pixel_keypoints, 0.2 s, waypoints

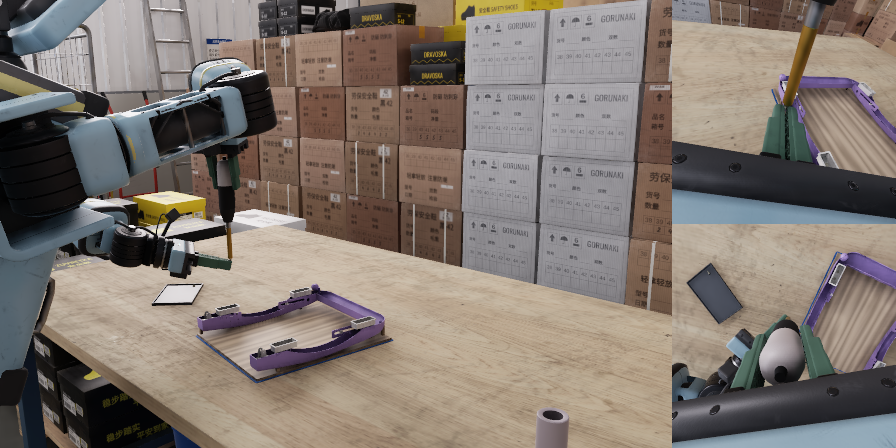R -236 -88 1390, 10 91 41, 94 5 -33, 35. L -244 89 1423, 94 20 27, 23 20 -95, 2. Base. Camera 514, -2 -98 -22

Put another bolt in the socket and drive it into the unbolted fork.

R382357500387437496395438505 L336536498389559502389557497 B500500500
